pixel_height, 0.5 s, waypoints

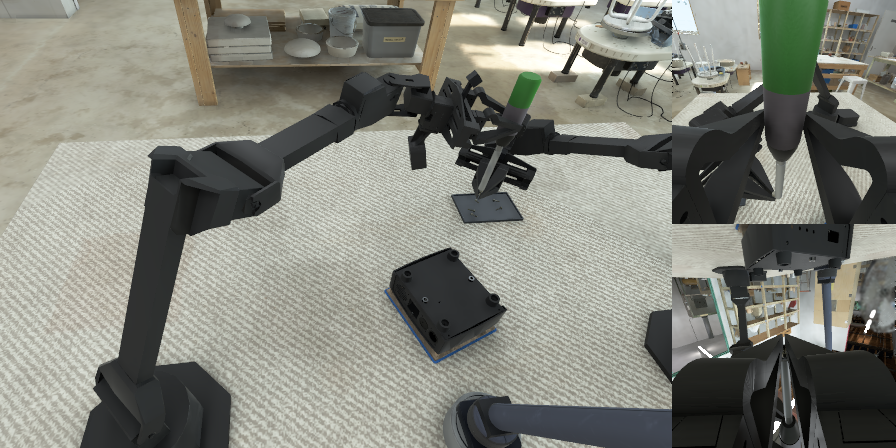R 299 466 534, -53 2 -85, 85 0 -53, 2. L 289 308 521, 98 17 -4, -4 -1 -100, 32. Camera 625, 3 73 68, 100 -5 0

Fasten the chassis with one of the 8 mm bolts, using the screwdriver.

R480191161500500500498 L508123315500500500496
